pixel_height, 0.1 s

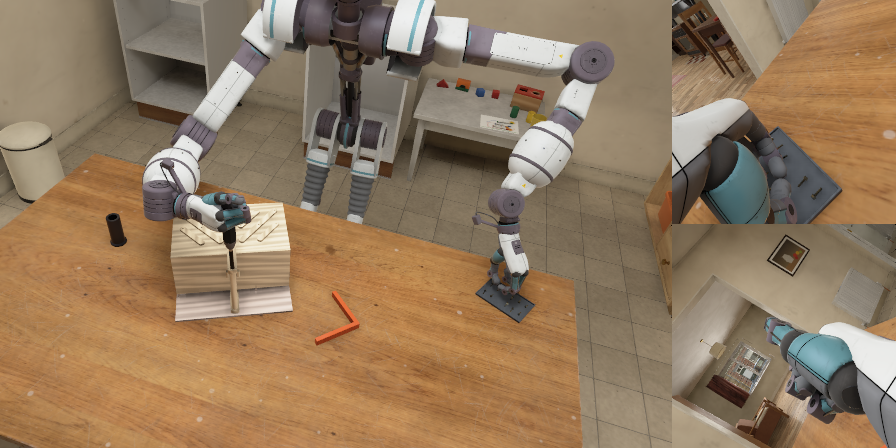R -115 787 961, 95 -8 31, 30 -4 -95, 0, tips 86 116 98, 32 55 88, 7 48 76. L 577 1119 1053, -11 99 -4, -48 -2 87, 0, tips 24 -46 133, 27 -70 136, 9 -54 93. Base. Camera 1150, 6 65 75, 100 -8 0

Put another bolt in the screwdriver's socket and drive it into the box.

R257204360501500499500t498501501i500500496m500503496 L498286029500500499500t500500500i500501500m499499500 B500500500
